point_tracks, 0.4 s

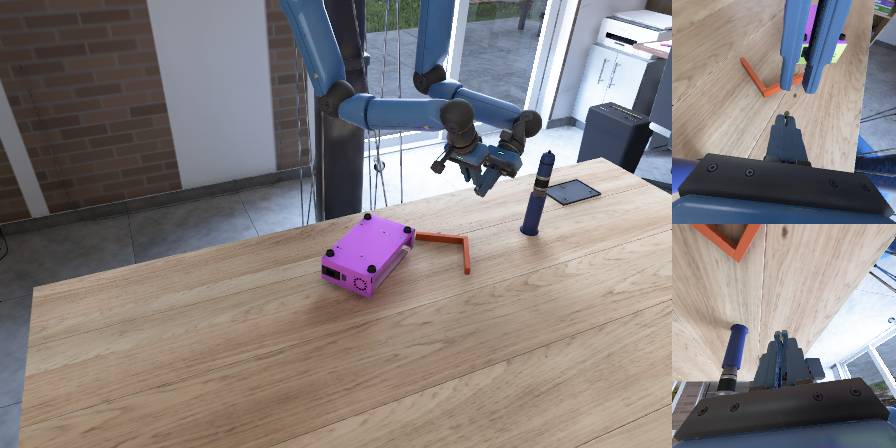R 349 -119 1311, 36 54 76, -69 -39 61, 14. L 383 -89 1358, -58 81 -9, -65 -40 64, 2. Base. Camera 1547, 0 -83 -56
0: (463.9, 145.4, 1.220)
1: (477.8, 178.4, 1.300)
2: (466.4, 174.1, 1.321)
10: (505.0, 153.3, 1.369)
11: (476.4, 188.0, 1.365)
12: (483.3, 191.0, 1.351)
base: (0.000, 0.000, 0.000)

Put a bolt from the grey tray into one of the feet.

0: (466.5, 150.5, 1.229)
1: (481.8, 180.1, 1.312)
2: (470.7, 175.3, 1.333)
10: (501.6, 153.6, 1.367)
11: (473.0, 187.2, 1.357)
12: (479.4, 190.1, 1.345)
